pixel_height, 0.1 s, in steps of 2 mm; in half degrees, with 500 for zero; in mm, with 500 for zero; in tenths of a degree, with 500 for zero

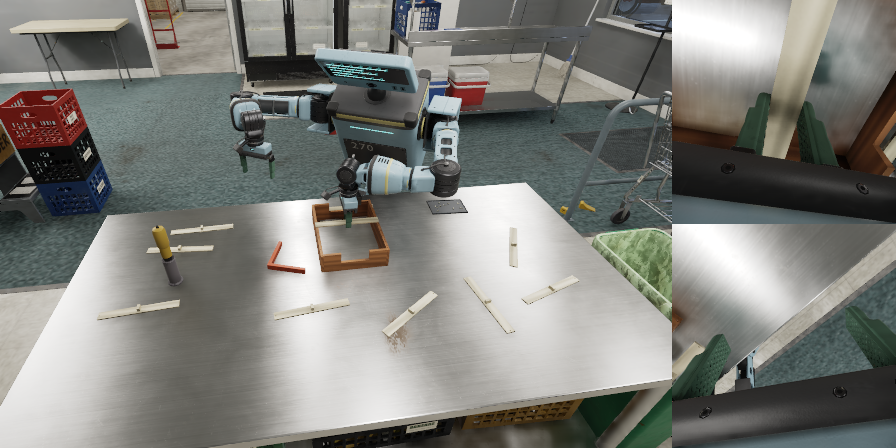R -300 739 1330, -1 100 0, -93 -1 37, 110. L 42 843 1148, 0 100 0, -15 0 99, 27. Base. Camera 1681, 0 60 80, 100 0 0

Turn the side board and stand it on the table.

R257172471500504500500 L347221419500500500517 B500500500
